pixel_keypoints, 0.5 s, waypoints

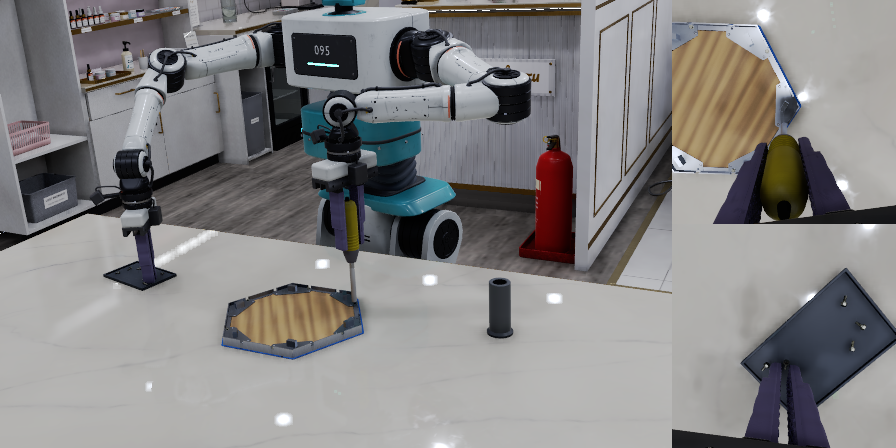R -417 116 1868, 8 94 33, 3 -34 94, 8. L 27 32 1619, 7 94 33, 73 -28 63, 34. Base. Camera 721, -7 -94 -34

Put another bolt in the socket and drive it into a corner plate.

R306502500314579502316574498 L509439502521522500505532504 B500500500
